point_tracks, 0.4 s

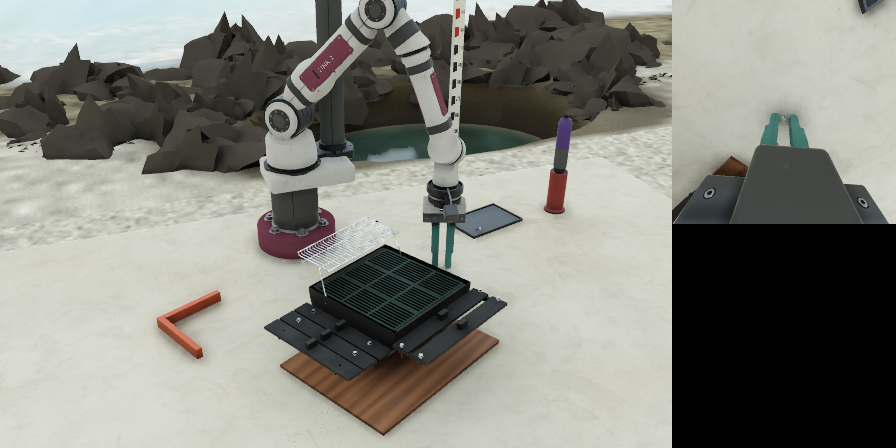R 212 76 1442, 3 88 47, 100 2 -9, 14. Camera 773, -3 -88 -47
0: (443.0, 207.4, 1.386)
1: (432.0, 260.4, 1.444)
2: (449.1, 260.8, 1.441)

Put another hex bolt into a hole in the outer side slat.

0: (442.9, 207.2, 1.387)
1: (433.5, 260.2, 1.445)
2: (447.5, 260.5, 1.442)
